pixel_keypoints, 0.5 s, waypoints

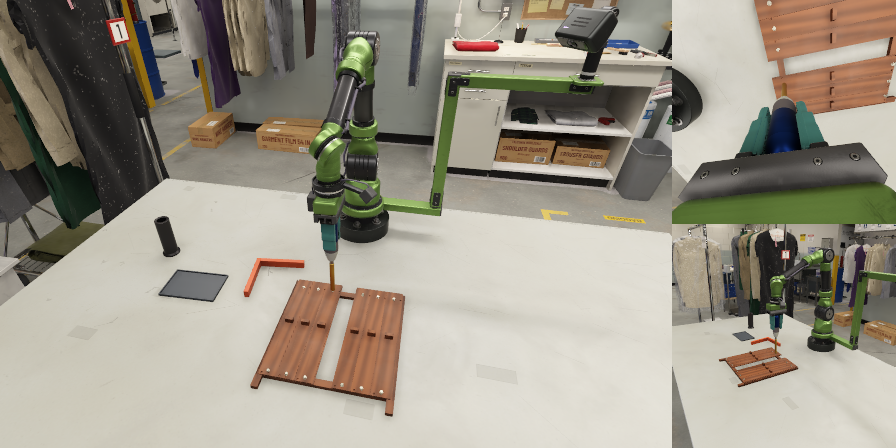R -10 35 874, 4 83 55, -22 54 -81, 34. Camera 691, -2 -83 -56

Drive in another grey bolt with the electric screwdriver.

R492457508497517503493534512
